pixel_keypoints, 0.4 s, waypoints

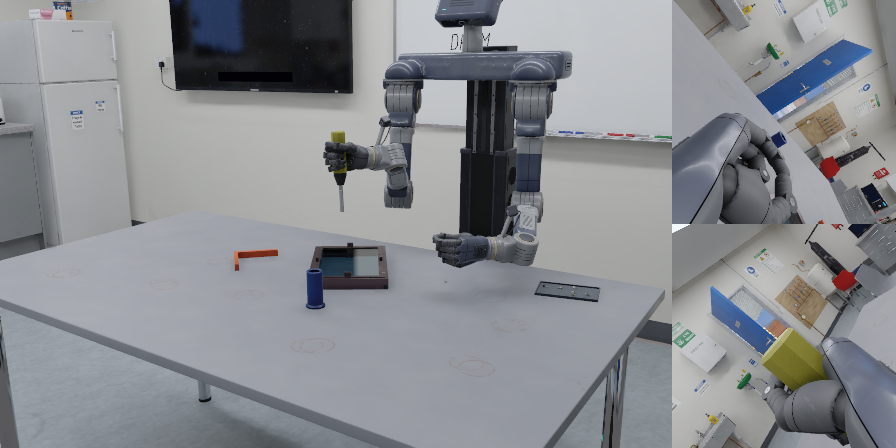R -13 -180 1776, -34 19 -92, -93 -18 31, 0, tips 36 63 103, 20 35 71, 6 34 71, -9 29 68, -21 28 67. L 243 34 1741, -89 -21 40, 44 -23 87, 0, tips 17 -41 105, 19 -51 108, 6 -44 69, -10 -41 61, -21 -40 56. Base. Camera 602, -2 -97 -24

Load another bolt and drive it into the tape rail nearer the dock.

R487384517466392523460389524t499511493i501509482m500510484r498513483l499512477 L641534500596517500594520500t501498499i501503498m500500500r500499499l500500500 B500500500
